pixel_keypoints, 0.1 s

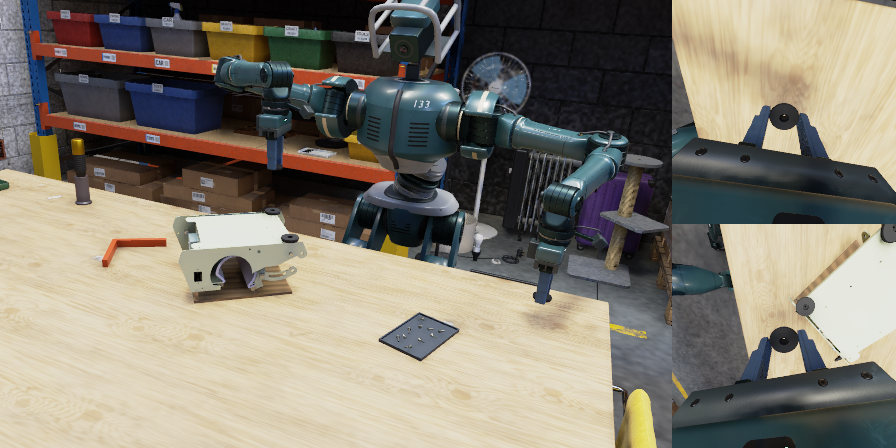R -150 -152 1366, -5 93 35, -22 33 -92, 38. L 438 147 1176, -6 93 35, -48 28 -83, 38. Base. Camera 579, 6 -94 -35

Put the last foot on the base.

R423343491425415479421418505 L700502506688583520690578492 B500500500
